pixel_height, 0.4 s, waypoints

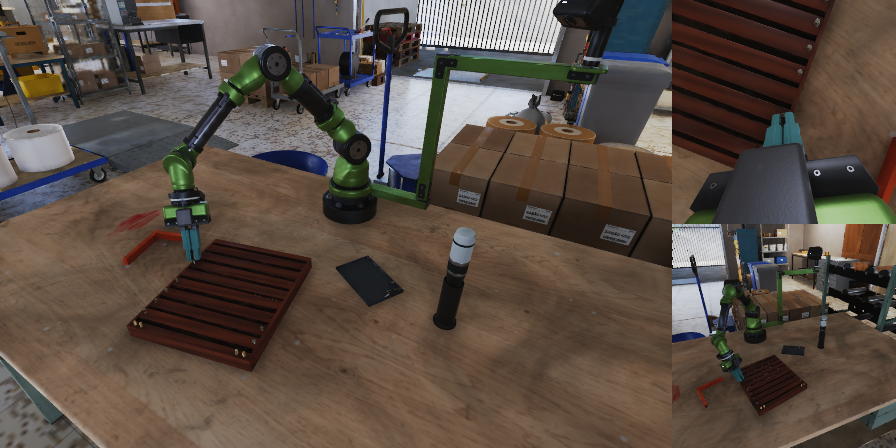R -338 536 689, 9 91 -40, -98 0 -22, 6. Camera 586, 0 54 84, 100 -1 0

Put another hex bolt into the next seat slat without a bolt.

R193254048500500500515
